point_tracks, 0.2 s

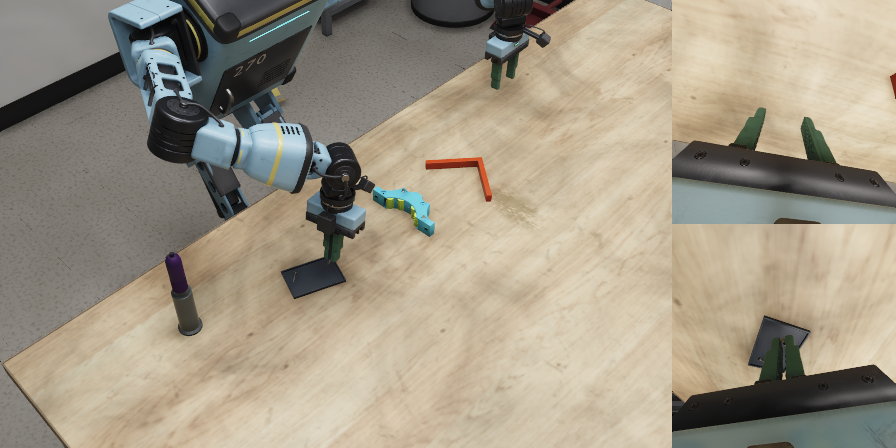R -8 60 1652, -7 82 57, 85 35 -40, 6. L 407 -354 1969, 4 71 70, -70 52 -49, 50. Base. Camera 1251, -4 -71 -70
0: (335.7, 203.6, 1.584)
1: (325.9, 250.2, 1.658)
2: (336.7, 254.9, 1.647)
10: (507.8, 34.3, 1.885)
11: (493.5, 83.7, 1.952)
12: (510.8, 71.2, 1.986)
base: (0.000, 0.000, 0.000)

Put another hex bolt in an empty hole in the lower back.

0: (343.8, 196.8, 1.574)
1: (340.2, 238.8, 1.661)
2: (348.5, 242.4, 1.653)
10: (507.8, 34.3, 1.885)
11: (493.5, 83.7, 1.952)
12: (510.9, 71.2, 1.986)
